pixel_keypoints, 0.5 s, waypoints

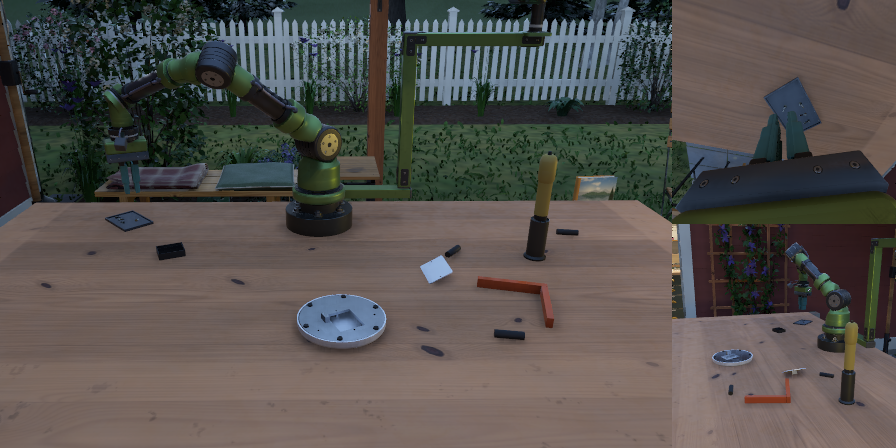R -510 -91 1380, 0 93 38, -91 16 -39, 13. Camera 539, 0 -92 -38

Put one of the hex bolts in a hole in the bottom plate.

R289404514300472509291473519
